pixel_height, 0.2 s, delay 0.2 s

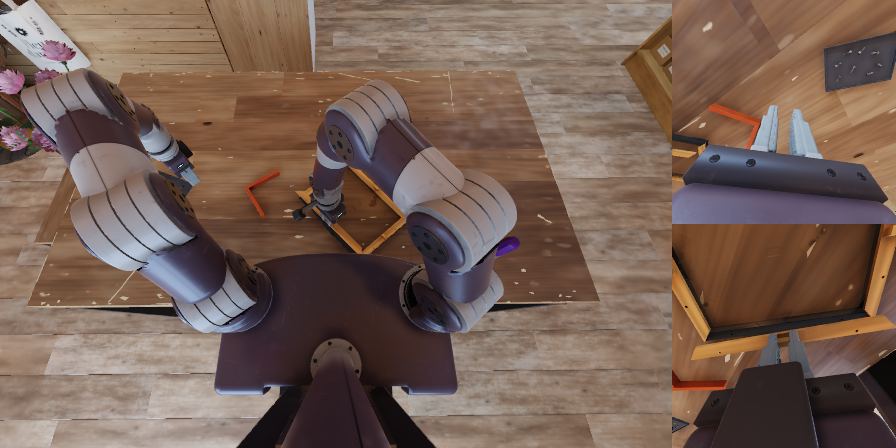R -20 749 321, 1 100 0, 68 -1 -73, 17. L -426 672 420, 1 100 0, -72 0 70, 20. Base. Head 0 68. Camera 823, 0 93 37, 100 0 0

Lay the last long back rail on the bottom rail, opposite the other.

R329220057501506500483 L190176151 B500500500
